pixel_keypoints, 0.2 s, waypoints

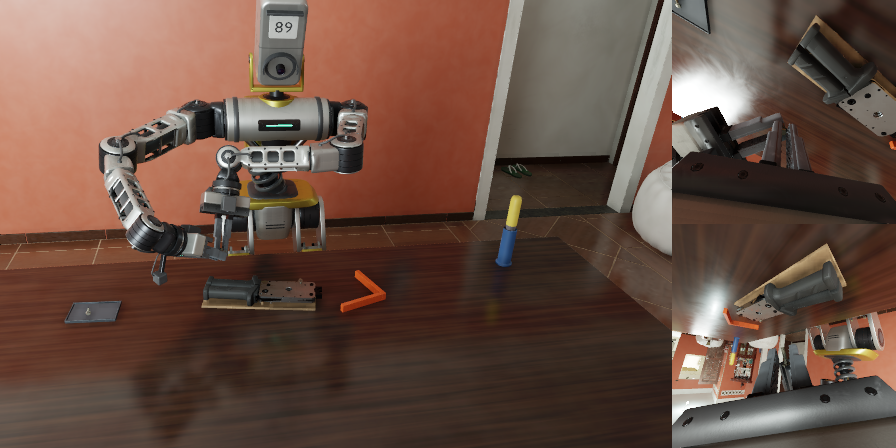R -280 74 1338, 56 27 79, -82 0 58, 16. L -274 50 1351, -7 99 -11, 90 11 41, 8. Base. Camera 823, 5 -90 -44

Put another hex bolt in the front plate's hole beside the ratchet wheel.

R340525494384545495373544495 L392458504392531504383531506
